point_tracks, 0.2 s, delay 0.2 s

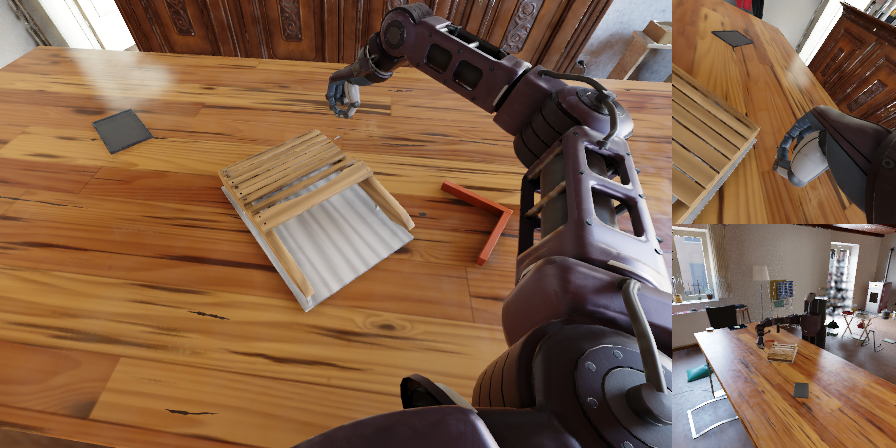R 6 -219 597, -16 69 71, -65 -61 45, 0, tips 15 34 90, 16 45 91, 5 37 57, -8 35 51, -17 34 46. Base. Head -24 53. Camera 432, 0 -60 -80
0: (349.2, 50.0, 0.513)
1: (341.3, 117.6, 0.593)
2: (334.8, 113.2, 0.602)
3: (0.015, 0.034, 0.090)
4: (0.016, 0.045, 0.091)
5: (0.005, 0.037, 0.057)
6: (-0.008, 0.035, 0.051)
7: (-0.017, 0.034, 0.046)
base: (0.000, 0.000, 0.000)
head: (-0.419, 0.926)

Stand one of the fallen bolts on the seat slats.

0: (351.0, 15.2, 0.470)
1: (342.2, 92.9, 0.551)
2: (335.2, 88.6, 0.560)
3: (0.015, 0.036, 0.089)
4: (0.016, 0.043, 0.090)
5: (0.005, 0.037, 0.056)
